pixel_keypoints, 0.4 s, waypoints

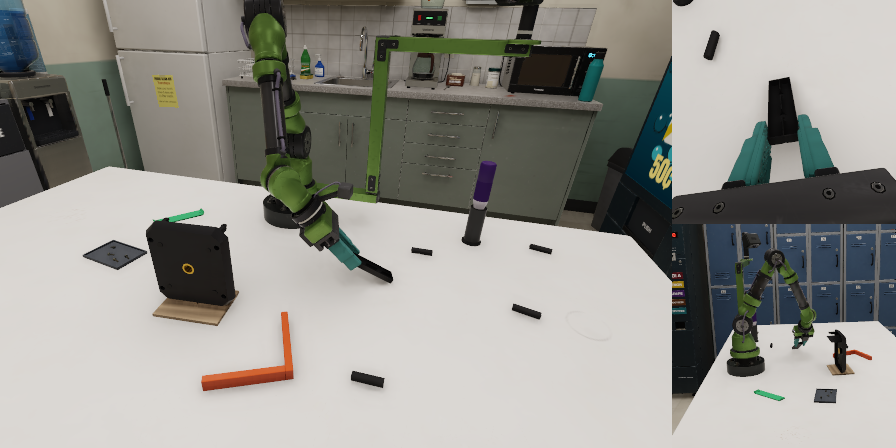R 33 69 758, 63 69 37, 1 46 -89, 31. Camera 468, 3 -88 -47

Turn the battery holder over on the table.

R489488501510550508512568516
